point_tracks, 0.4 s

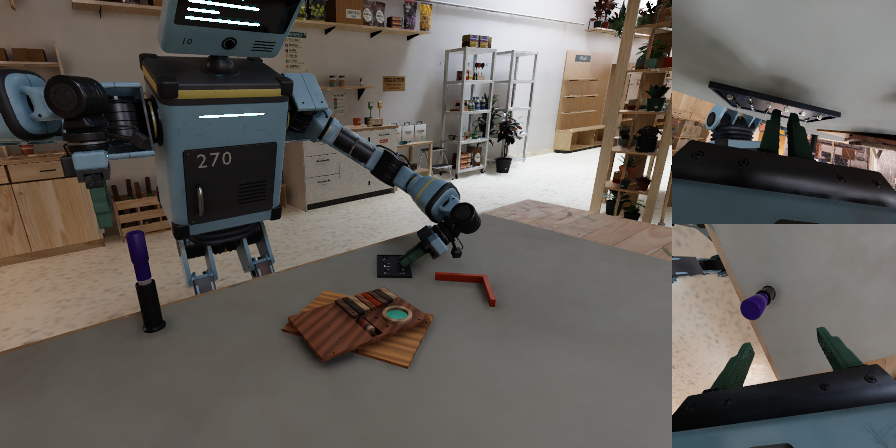R -433 -17 705, 3 95 32, 49 26 -83, 85. L 197 106 1088, -78 59 22, -3 31 -95, 11. Base. Camera 472, -3 -95 -31
0: (88.9, 148.9, 0.668)
1: (104.7, 207.3, 0.749)
2: (103.5, 220.9, 0.662)
10: (437.9, 235.8, 1.062)
11: (403.8, 262.0, 1.074)
12: (402.3, 257.6, 1.103)
base: (0.000, 0.000, 0.000)

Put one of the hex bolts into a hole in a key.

0: (89.0, 149.0, 0.668)
1: (104.7, 207.4, 0.749)
2: (103.5, 220.9, 0.662)
10: (437.7, 237.6, 1.063)
11: (403.7, 263.8, 1.075)
12: (402.2, 259.4, 1.105)
